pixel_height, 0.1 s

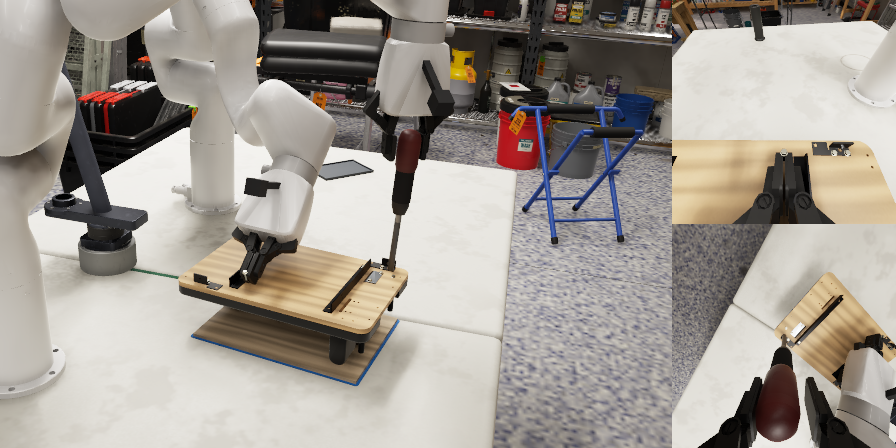R 119 305 996, -2 100 -3, -94 -3 -33, 43. L -97 487 933, -30 63 -72, -92 0 38, 2. Camera 610, 2 40 91, 100 -5 0

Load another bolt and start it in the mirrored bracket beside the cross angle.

R404147298500500500499 L253264123500500500498
